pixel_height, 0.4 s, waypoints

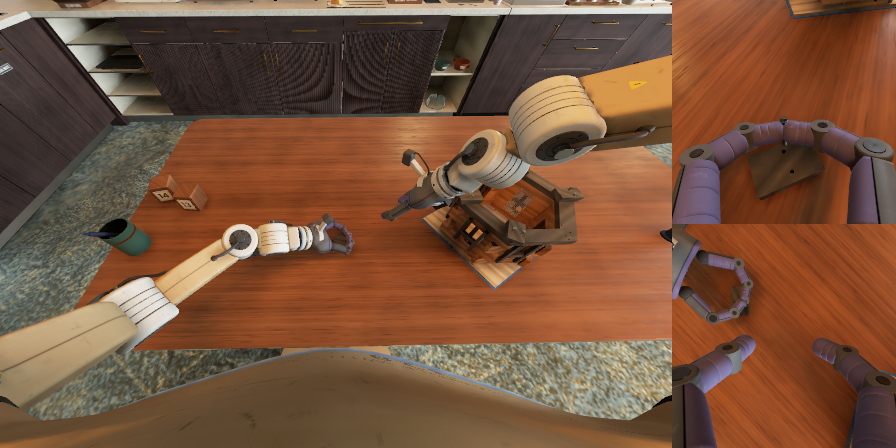R 140 416 338, -35 87 35, 71 0 71, 48, tips 0 -33 146, 0 32 146. L 42 561 348, 79 50 36, 41 0 -91, 0, tips 0 6 130, 0 -6 130. Base. Head 0 55. Camera 597, 0 82 57, 100 0 0

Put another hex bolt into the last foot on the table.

R394206182500500500501t500500500i500501500 L348235032t500498498i500504497 B500500500 E500500
